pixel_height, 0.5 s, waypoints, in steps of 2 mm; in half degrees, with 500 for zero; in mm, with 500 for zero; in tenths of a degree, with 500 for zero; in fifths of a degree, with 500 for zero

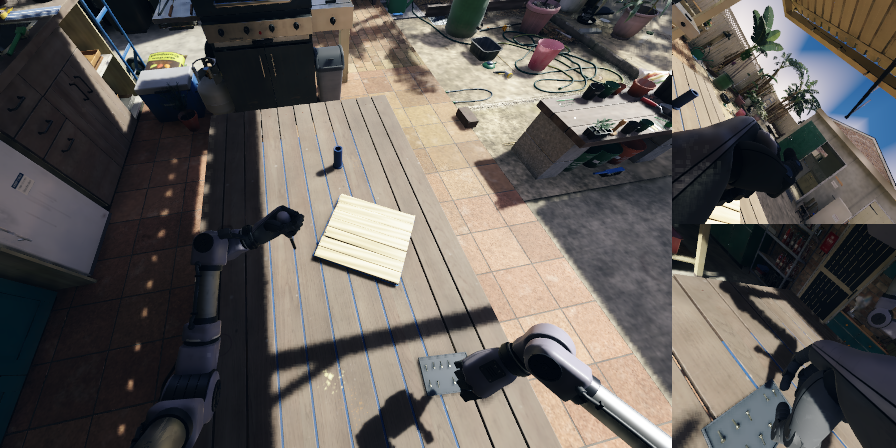R 336 726 -38, -1 100 0, -87 -1 -50, 5, tips 15 32 108, 22 61 110, 5 44 74, -11 40 66, -27 38 59. L -75 521 292, 93 -13 -34, -34 7 -94, 0, tips 36 -60 104, 21 -35 71, 5 -34 70, -10 -31 65, -26 -32 58. Base. Head 0 60. Camera 1590, 0 87 50, 100 0 0

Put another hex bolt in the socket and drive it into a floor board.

R464378419500500500499t500500500i500500500m500500499r500500500l500500499 L305226535500500501500t499497498i501491484m500491487r499486491l498491489 B500500500
